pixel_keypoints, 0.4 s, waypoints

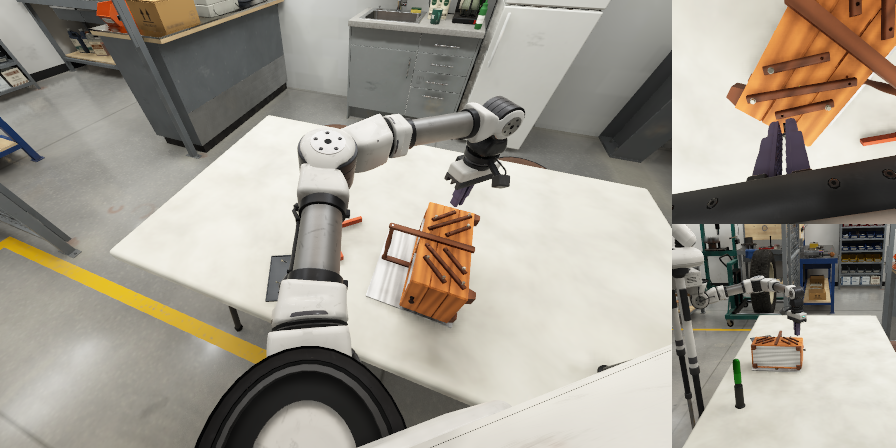R 320 -62 669, 0 65 76, -92 29 -26, 6. Base. Head -16 49. Camera 667, 0 -65 -76

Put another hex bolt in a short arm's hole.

R638415516622469512616472515 B500500500 E500500
